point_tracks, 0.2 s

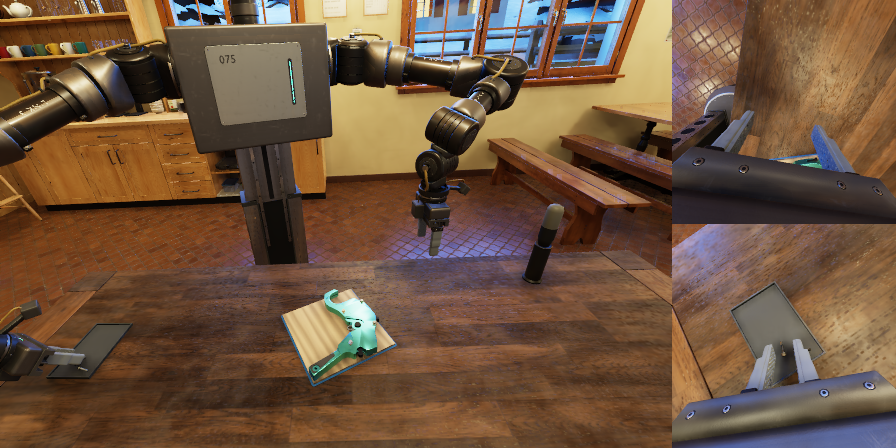R -572 286 647, 26 44 86, 92 16 -36, 26. L 237 44 777, 5 87 49, 8 49 -87, 80. Base. Camera 572, -5 -87 -49
0: (2.2, 351.3, 0.544)
1: (63.5, 352.3, 0.655)
2: (76.2, 359.0, 0.638)
10: (431.6, 198.0, 0.718)
11: (433.4, 251.1, 0.734)
12: (420.2, 230.3, 0.821)
base: (0.000, 0.000, 0.000)

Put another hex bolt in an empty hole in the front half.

0: (3.2, 352.0, 0.545)
1: (64.9, 353.5, 0.655)
2: (75.3, 358.5, 0.642)
10: (431.6, 198.0, 0.718)
11: (433.5, 251.1, 0.734)
12: (420.2, 230.3, 0.821)
